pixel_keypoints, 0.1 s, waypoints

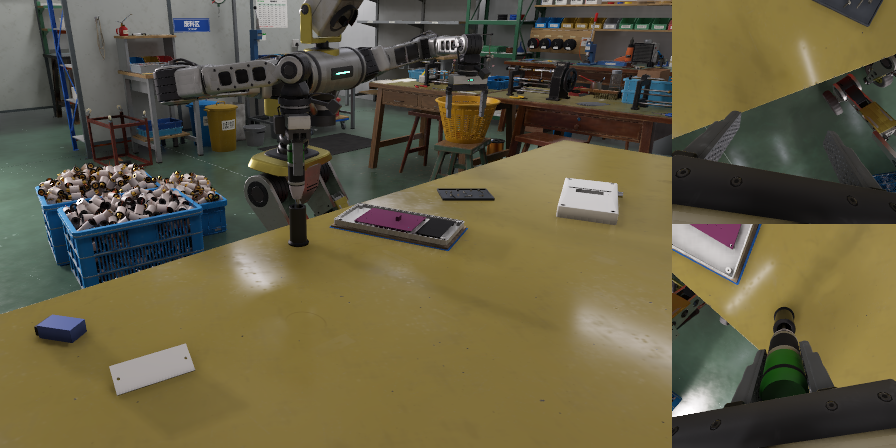R -87 -124 1186, 0 93 36, 22 35 -91, 37. L 412 -352 1724, 1 92 38, -99 6 -12, 98. Base. Camera 490, 0 -93 -36

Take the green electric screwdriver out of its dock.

R459282482460364478463371485 L630295469611352490646356453
